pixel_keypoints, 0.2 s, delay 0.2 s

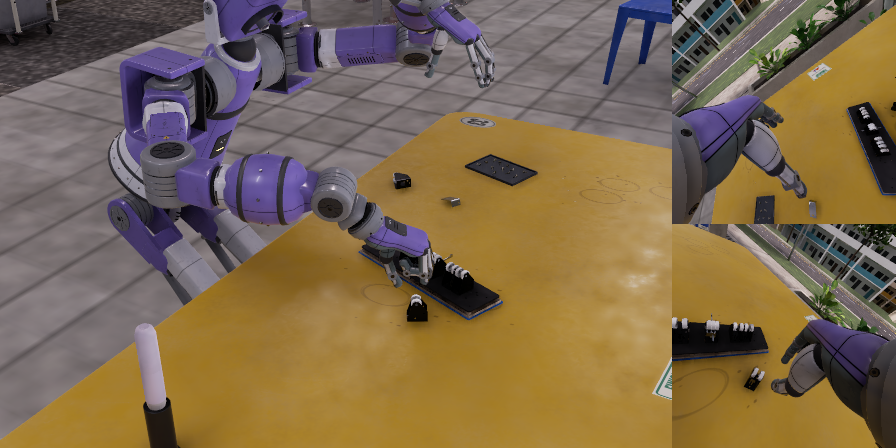R 130 95 1499, 15 83 54, 99 -10 -12, 17, tips 15 24 125, 15 70 125, 6 43 74, -10 40 66. L 236 -289 1697, 3 88 47, -84 -23 49, 96, tips 15 12 123, 21 -106 124, 4 -106 125, -13 -107 122. Base. Camera 905, -3 -88 -48

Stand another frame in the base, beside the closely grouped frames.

R565496500564582499582580500t500500500i500500500m500500500r500500500 L620189499592273500645286499 B500453500
